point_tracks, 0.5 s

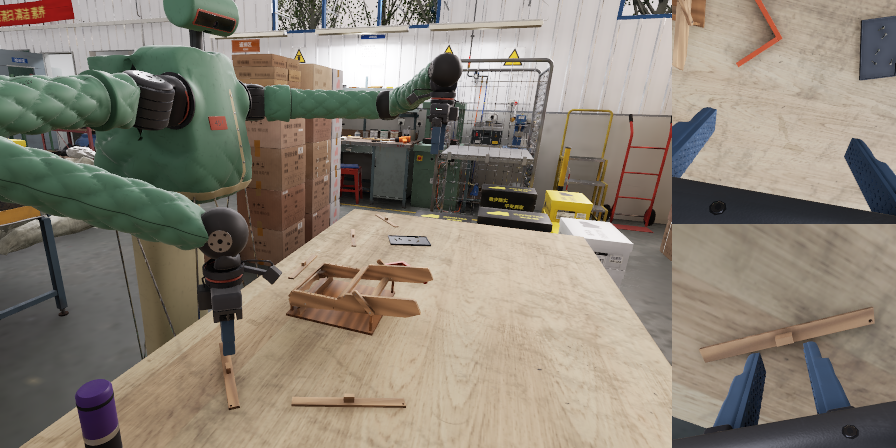R -198 215 716, -3 96 29, 33 29 -90, 34. L 292 -219 1126, -3 95 30, 36 -27 89, 110. Camera 1248, 3 -96 -29
0: (223.6, 280.4, 0.681)
1: (225.9, 332.3, 0.741)
2: (228.2, 348.7, 0.692)
10: (441.0, 103.1, 1.090)
11: (439.4, 144.7, 1.184)
12: (433.4, 149.0, 1.068)

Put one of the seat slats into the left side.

0: (222.5, 282.8, 0.682)
1: (225.1, 334.4, 0.741)
2: (227.4, 351.0, 0.693)
10: (441.1, 103.1, 1.090)
11: (439.5, 144.7, 1.184)
12: (433.4, 149.0, 1.068)
